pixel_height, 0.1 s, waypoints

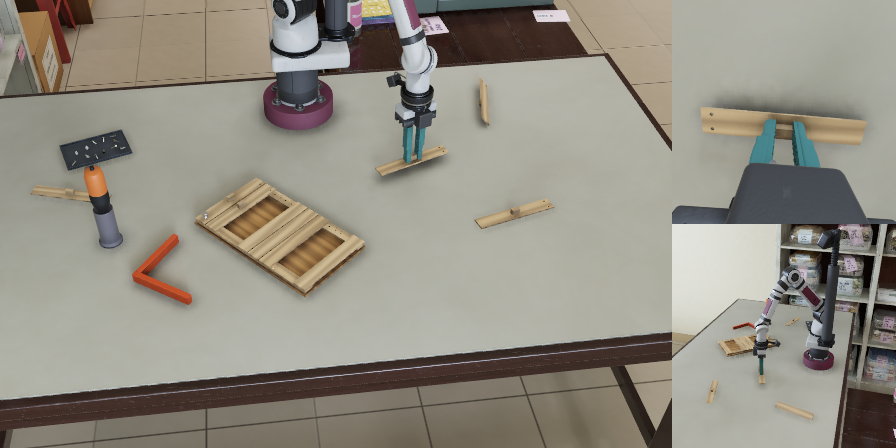R 164 1093 1424, 0 100 0, -88 0 -47, 17. Camera 1130, 0 67 74, 100 1 0

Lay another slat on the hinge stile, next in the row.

R385148077500500500483
